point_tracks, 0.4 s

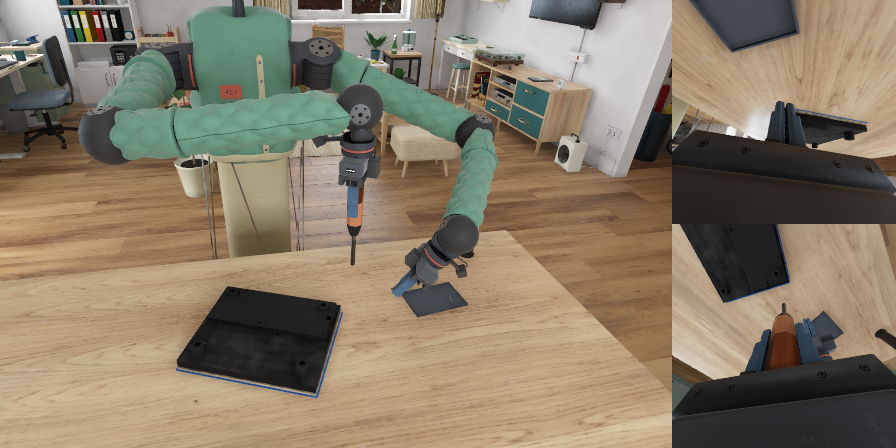R 40 -36 904, -2 86 52, 26 -49 83, 31. L 153 162 1057, -57 67 49, -19 47 -86, 2. Base. Camera 758, 1 -86 -51
0: (356.5, 152.1, 0.842)
1: (351.1, 211.7, 0.883)
2: (356.7, 200.4, 0.925)
10: (430.4, 258.4, 0.998)
11: (397.1, 291.7, 1.047)
12: (397.7, 286.3, 1.066)
base: (0.000, 0.000, 0.000)

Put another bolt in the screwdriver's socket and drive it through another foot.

0: (360.9, 152.5, 0.840)
1: (357.0, 208.7, 0.893)
2: (359.2, 204.2, 0.910)
10: (426.6, 263.5, 0.989)
11: (383.4, 288.4, 1.028)
12: (383.8, 283.4, 1.045)
